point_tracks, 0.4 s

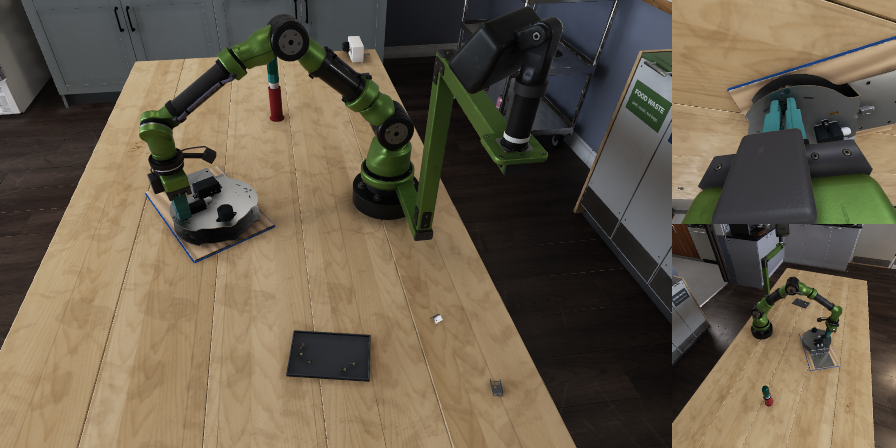R -349 -29 1094, 2 74 67, -50 -57 65, 10. Camera 765, 0 -76 -65
0: (168.4, 167.5, 1.013)
1: (183.9, 214.1, 1.084)
2: (180.1, 206.8, 1.104)

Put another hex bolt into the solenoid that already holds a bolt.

0: (167.8, 166.7, 1.011)
1: (183.5, 213.4, 1.082)
2: (179.6, 206.1, 1.102)
